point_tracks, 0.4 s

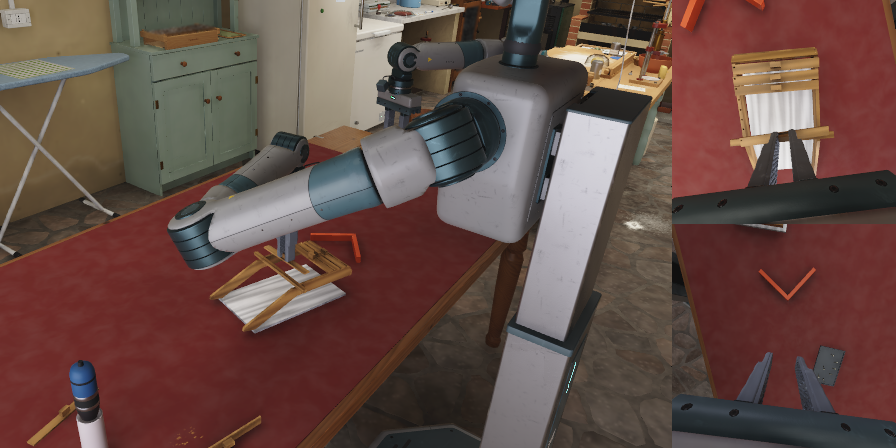R 165 -217 1692, -6 89 46, -64 -39 67, 39. L -118 69 1391, -7 89 45, 68 37 -63, 17. Camera 1594, 6 -89 -46
0: (397.0, 106.7, 1.638)
1: (399.7, 150.7, 1.673)
2: (385.3, 144.5, 1.712)
10: (286.6, 206.6, 1.336)
11: (290.1, 255.5, 1.379)
12: (280.3, 249.2, 1.402)

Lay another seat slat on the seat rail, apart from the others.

0: (397.0, 106.7, 1.637)
1: (399.7, 150.7, 1.672)
2: (385.2, 144.5, 1.712)
10: (287.8, 210.5, 1.350)
11: (290.4, 258.3, 1.395)
12: (282.8, 252.8, 1.415)
